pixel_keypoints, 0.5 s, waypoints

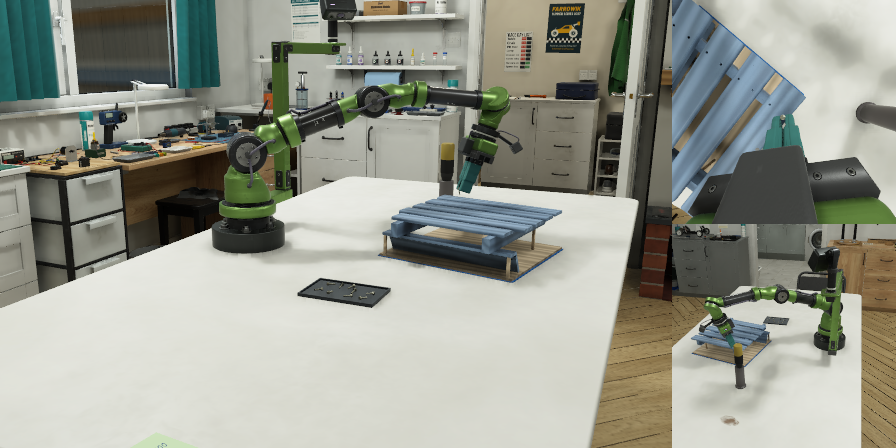R 316 -91 1669, -33 93 15, -23 -23 95, 6. Camera 430, 0 -97 -24

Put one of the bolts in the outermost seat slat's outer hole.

R645378501629448503625446499
